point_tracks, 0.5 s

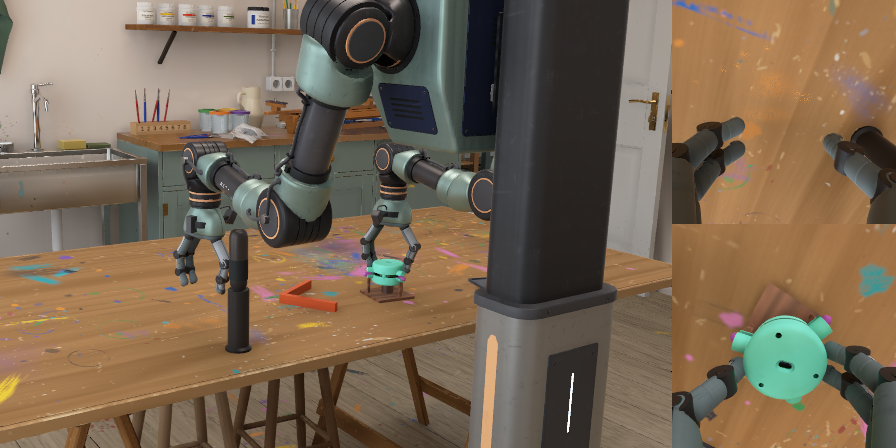R 119 87 1903, -4 98 21, -88 -13 46, 64, tips 0 -40 145, 12 41 146, -12 40 146. L -252 110 1646, -4 98 21, 79 16 -59, 69, tips 0 44 145, 12 -42 146, -12 -42 147. Base. Camera 553, 3 -98 -21
0: (391.6, 209.1, 1.878)
1: (406.1, 265.2, 1.884)
2: (371.7, 259.4, 1.923)
3: (0.000, -0.040, 0.145)
4: (0.012, 0.041, 0.146)
5: (-0.012, 0.040, 0.146)
10: (204.0, 218.9, 1.621)
11: (219.9, 284.9, 1.619)
12: (187.4, 275.7, 1.672)
13: (0.000, 0.044, 0.145)
14: (0.012, -0.042, 0.146)
15: (-0.012, -0.042, 0.147)
base: (0.000, 0.000, 0.000)

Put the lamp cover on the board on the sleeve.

0: (391.5, 210.5, 1.879)
1: (403.0, 266.0, 1.889)
2: (374.7, 261.2, 1.920)
3: (0.000, -0.031, 0.144)
4: (0.012, 0.033, 0.146)
5: (-0.012, 0.033, 0.145)
10: (204.0, 219.0, 1.621)
11: (219.9, 284.9, 1.620)
12: (187.4, 275.8, 1.672)
14: (0.012, -0.043, 0.146)
